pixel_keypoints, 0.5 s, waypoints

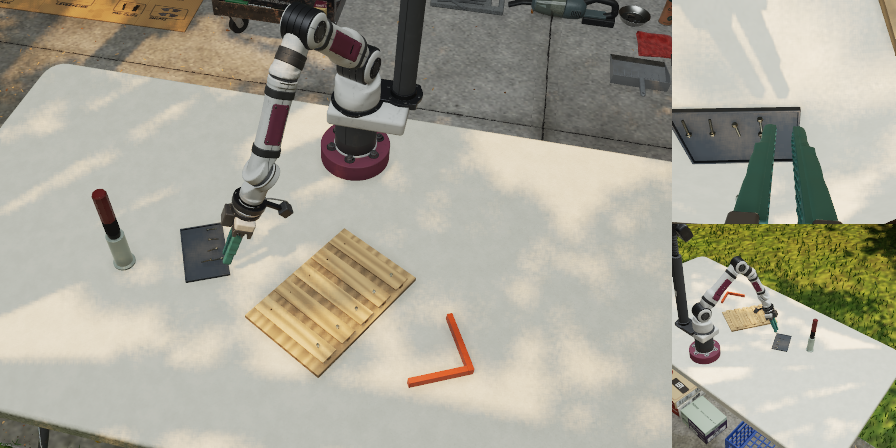R -230 65 1484, -36 67 65, 13 73 -67, 14. Camera 1241, 1 -63 -77

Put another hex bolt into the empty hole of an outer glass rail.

R407487525384531519386549520
